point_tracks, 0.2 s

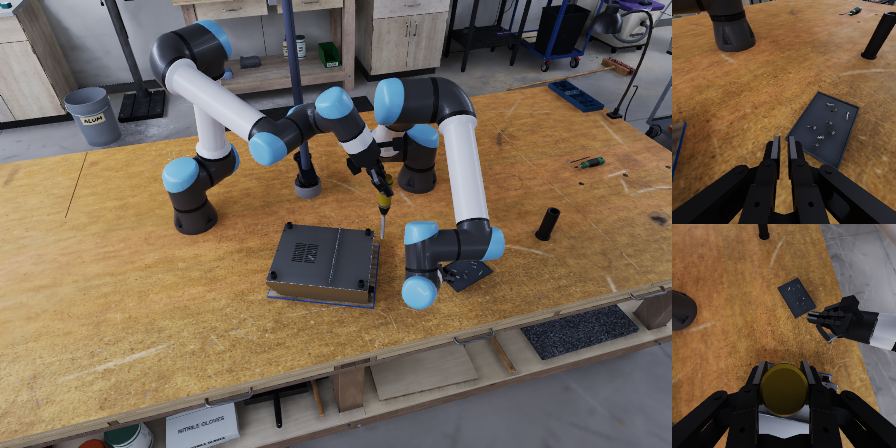R 133 -104 1102, 51 62 60, 5 68 -73, 36. L 286 122 1189, 36 -12 93, 91 29 -31, 8. Camera 999, -2 -73 -69
0: (363.9, 151.4, 1.030)
1: (383.4, 177.6, 1.123)
2: (386.2, 190.4, 1.081)
10: (428.1, 275.2, 1.078)
11: (439.0, 266.8, 1.184)
12: (429.4, 263.7, 1.193)

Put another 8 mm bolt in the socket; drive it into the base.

0: (356.8, 148.1, 1.059)
1: (376.3, 174.9, 1.149)
2: (378.3, 185.1, 1.115)
10: (425.5, 265.6, 1.090)
11: (442.1, 266.5, 1.188)
12: (433.1, 261.8, 1.201)
